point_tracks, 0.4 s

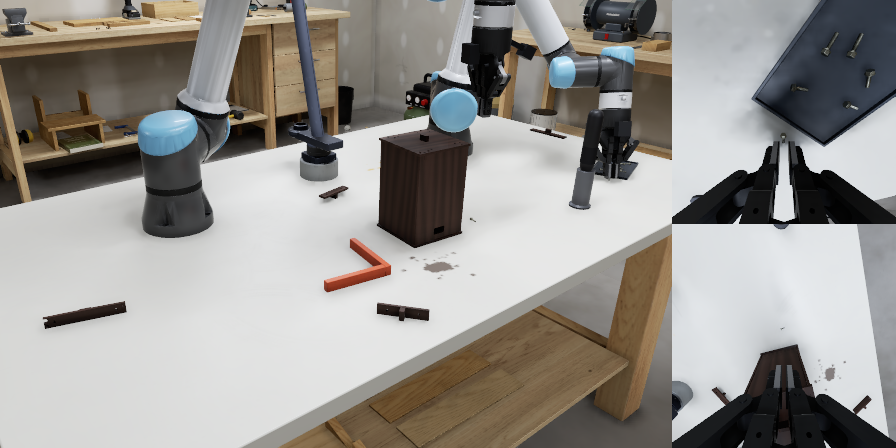R 298 -240 1205, 0 91 41, 30 39 -87, 4. L 701 -141 1533, 2 98 17, 100 -3 7, 10. Camera 544, 0 -91 -42
0: (490.1, 41.0, 1.155)
1: (481.0, 101.8, 1.215)
2: (487.0, 104.4, 1.194)
10: (613.2, 119.7, 1.512)
11: (615.9, 167.3, 1.534)
12: (604.6, 167.6, 1.532)

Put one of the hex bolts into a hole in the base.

0: (490.1, 41.0, 1.155)
1: (480.6, 101.7, 1.216)
2: (487.5, 104.6, 1.193)
10: (612.2, 122.2, 1.515)
11: (615.1, 169.8, 1.537)
12: (603.8, 170.1, 1.535)
